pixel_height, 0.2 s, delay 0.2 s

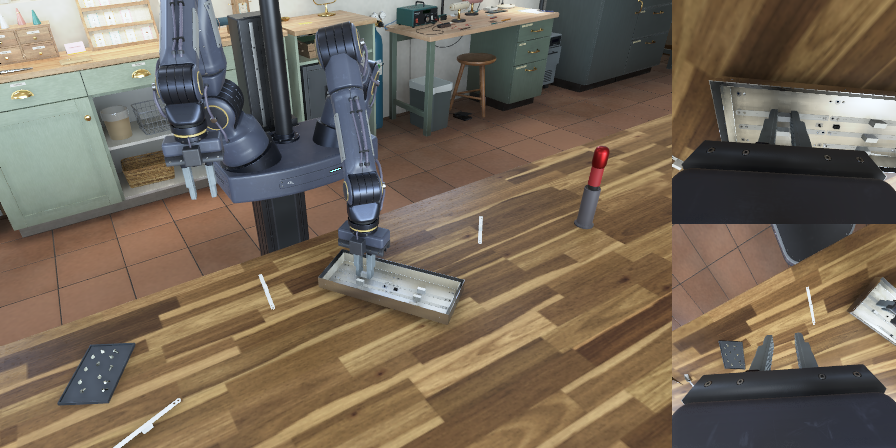R -303 468 900, 0 100 0, 99 0 15, 30. L 29 716 926, 0 100 0, 89 0 -46, 17. Base. Camera 742, -3 53 85, 100 6 0

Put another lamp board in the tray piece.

R202191274500500500500 L364272022500501500496 B500500500
